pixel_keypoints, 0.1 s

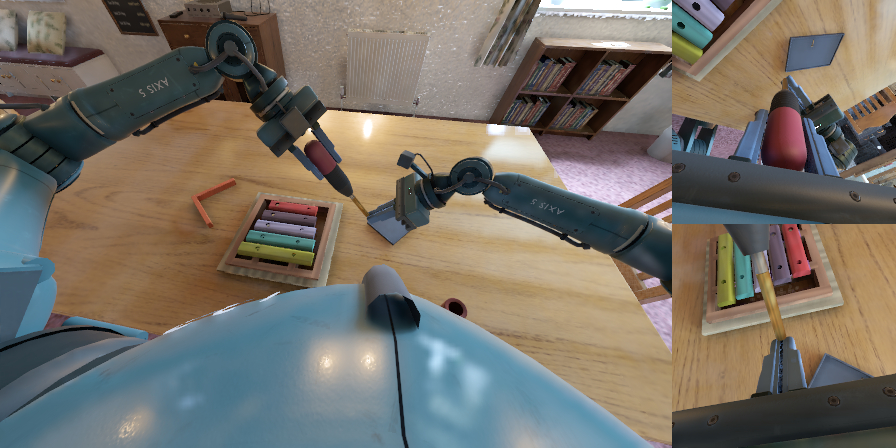R 87 -17 518, -71 32 63, 18 -78 59, 1. L -18 -111 423, 59 60 54, 73 -68 -5, 35. Base. Camera 500, 0 -60 -80

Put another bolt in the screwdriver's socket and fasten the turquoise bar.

R585457499536491503537484495 L444328498493405501486416498
